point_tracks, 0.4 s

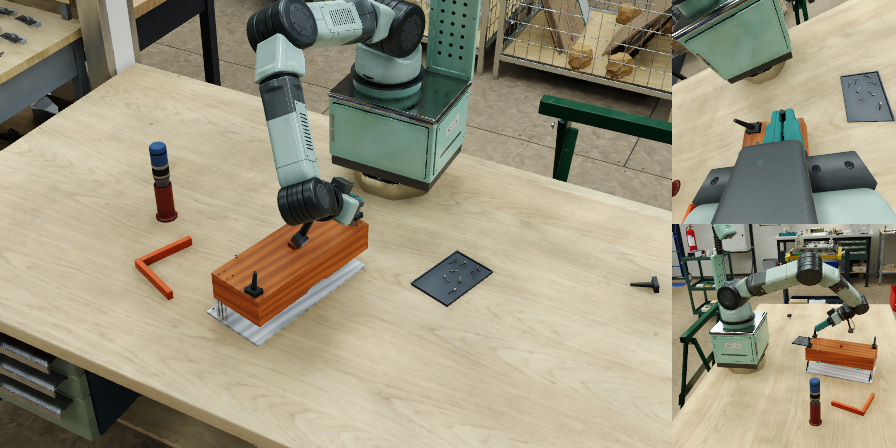R 33 -41 1808, 39 -1 92, 82 46 -34, 7. Camera 1239, 0 -80 -61
0: (327.4, 201.3, 1.697)
1: (346.5, 198.6, 1.812)
2: (357.9, 204.9, 1.803)

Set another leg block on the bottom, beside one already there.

0: (327.8, 206.8, 1.704)
1: (348.2, 204.5, 1.818)
2: (356.7, 209.2, 1.811)
